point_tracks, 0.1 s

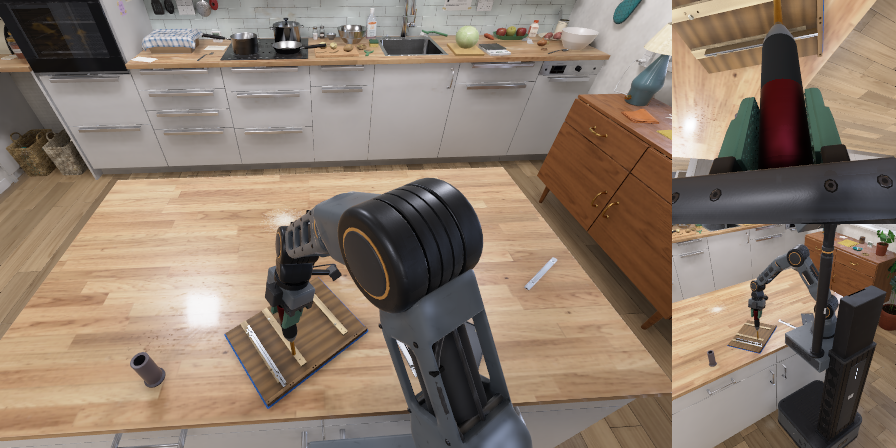R -109 192 704, -20 82 54, 62 53 -58, 35. Base. Camera 829, 0 -73 -68
0: (291.8, 270.9, 0.639)
1: (277.9, 303.5, 0.720)
2: (291.4, 321.1, 0.688)
base: (0.000, 0.000, 0.000)

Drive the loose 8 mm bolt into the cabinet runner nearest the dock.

0: (291.7, 271.3, 0.640)
1: (282.1, 309.3, 0.710)
2: (287.1, 315.7, 0.699)
